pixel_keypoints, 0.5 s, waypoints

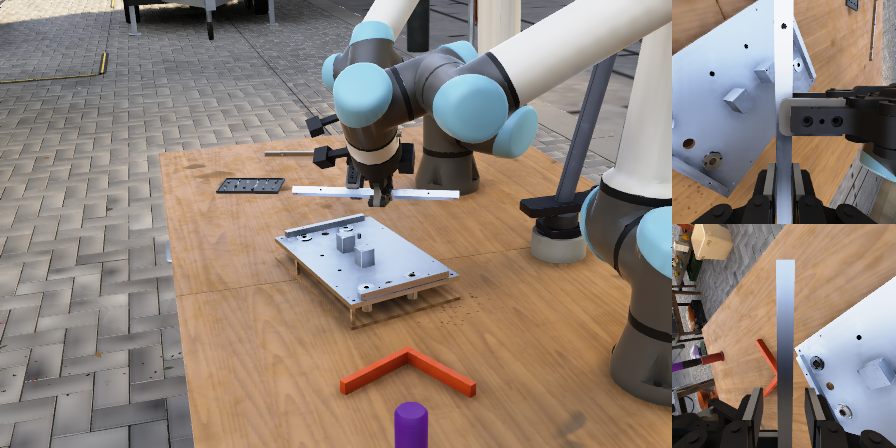R 32 -72 1302, -12 92 -37, 16 39 91, 34. L 78 -58 1264, 16 39 91, 11 -92 38, 11. Camera 1393, -4 -93 -38

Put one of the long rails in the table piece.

R528323506519405508522426504 L539388495549433494547450497
